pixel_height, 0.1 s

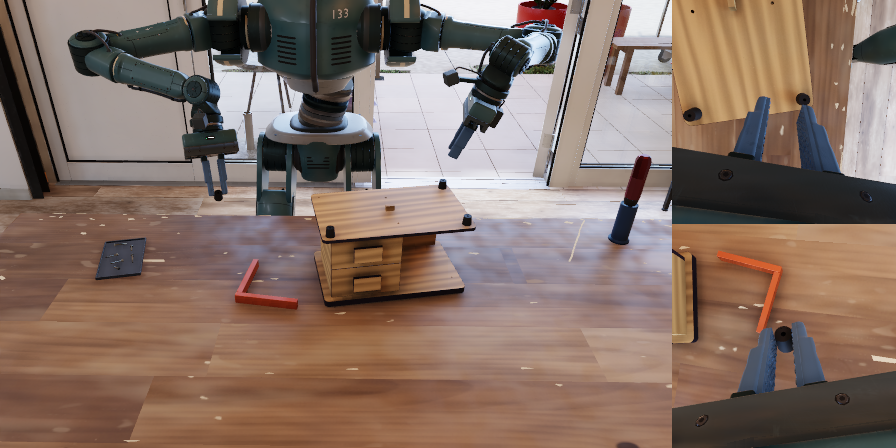R -249 559 1041, 16 85 -50, -95 -1 -31, 16. L 247 476 1065, -37 93 7, 19 0 98, 26. Base. Camera 753, 0 53 85, 100 0 0

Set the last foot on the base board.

R227186200493475496484 L454148277 B500500500
